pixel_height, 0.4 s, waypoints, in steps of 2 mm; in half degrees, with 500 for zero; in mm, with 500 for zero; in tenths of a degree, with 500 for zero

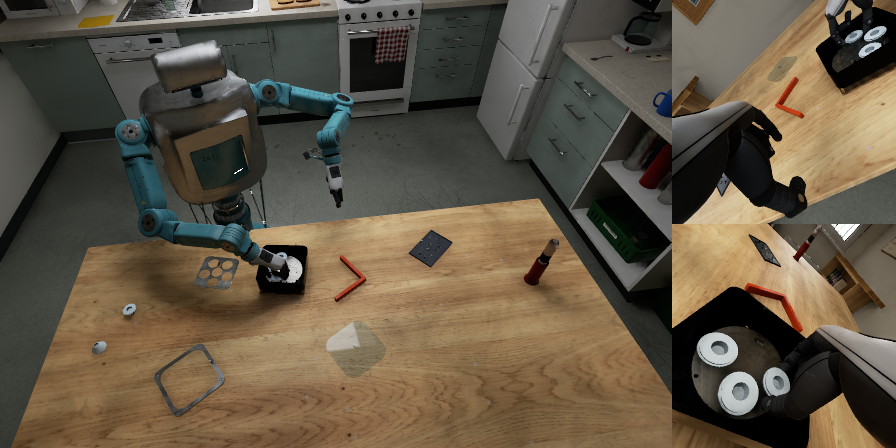R -225 1084 739, 2 100 0, 97 -2 -23, 24, tips 15 18 125, 15 72 125, 7 44 69. L -30 1004 1017, 0 100 0, -29 0 96, 38, tips 15 -11 114, 15 -83 115, 6 -44 74. Base. Camera 1902, -2 75 67, 100 3 0

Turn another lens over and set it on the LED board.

R276275409499500500485t500503500i500497500m500500500 L334199449500500500499t499500500i500500500m500501500 B500500500
